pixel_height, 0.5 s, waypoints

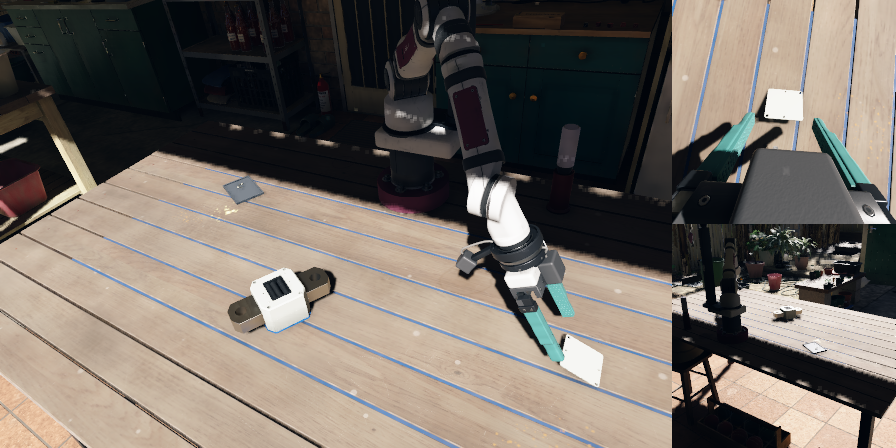R 252 585 473, 40 89 -22, -49 0 -87, 78. Camera 650, -8 59 80, 99 14 0

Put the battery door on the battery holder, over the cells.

R571348030499500500500
